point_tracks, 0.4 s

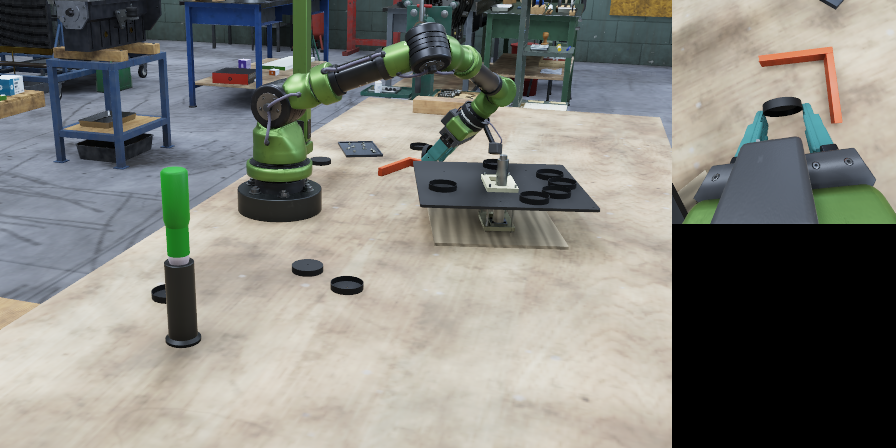R 225 -151 1789, -55 60 58, 54 -28 79, 51. Camera 504, 1 -94 -33
0: (467.7, 121.0, 1.719)
1: (426.7, 160.1, 1.761)
2: (440.5, 153.5, 1.817)

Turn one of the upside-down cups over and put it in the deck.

0: (462.7, 89.4, 1.665)
1: (438.6, 142.9, 1.698)
2: (451.8, 137.7, 1.745)
